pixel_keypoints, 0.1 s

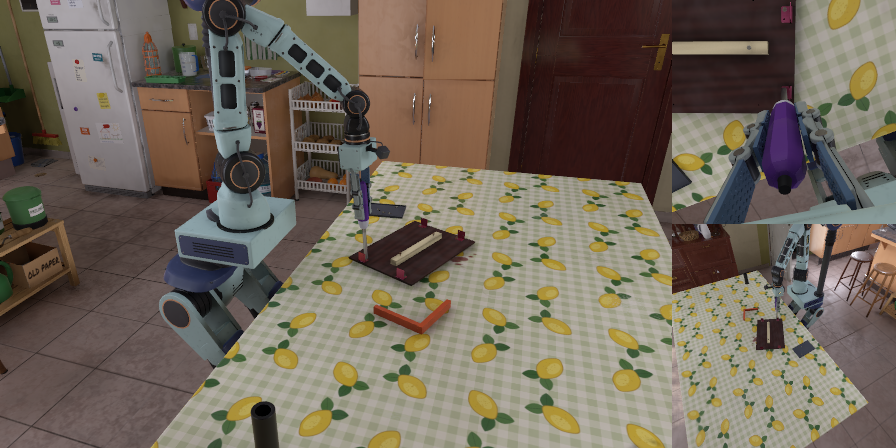R 70 -40 1371, 9 91 41, -48 40 -78, 28. Base. Camera 726, -3 -90 -43

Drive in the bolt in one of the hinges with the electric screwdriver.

R522414501527477494523481509 B500500500
